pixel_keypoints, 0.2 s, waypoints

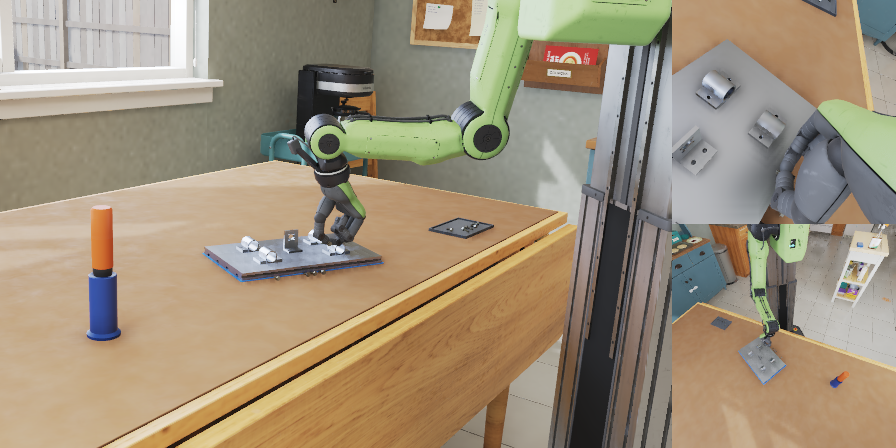R -17 44 1514, -34 94 10, 74 20 65, 0, tips 18 39 106, 19 52 108, 7 45 63, -10 43 56. Base. Camera 466, 5 -97 -25

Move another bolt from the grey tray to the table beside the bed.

R514463494490552495498555494t500503499i501495497m500499500r500500500 B500500500
